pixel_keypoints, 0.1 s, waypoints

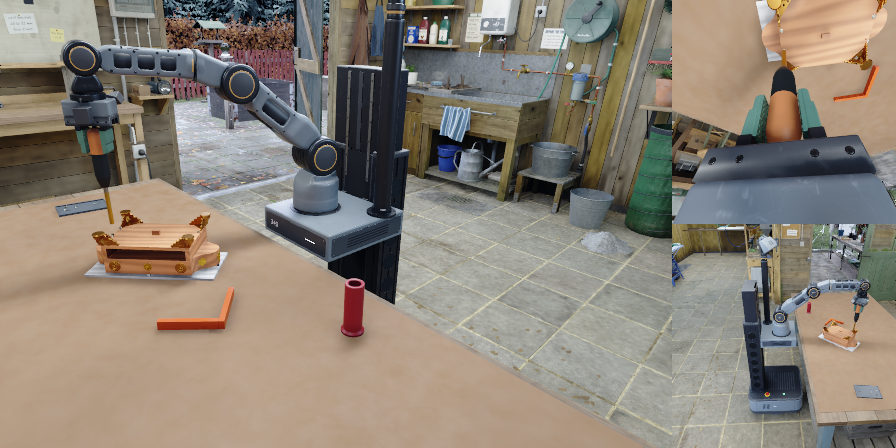R -537 -175 1008, -2 92 39, 100 0 6, 34. Base. Camera 549, 3 -92 -39

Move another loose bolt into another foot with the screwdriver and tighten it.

R253314506255395507273395504 B500500500
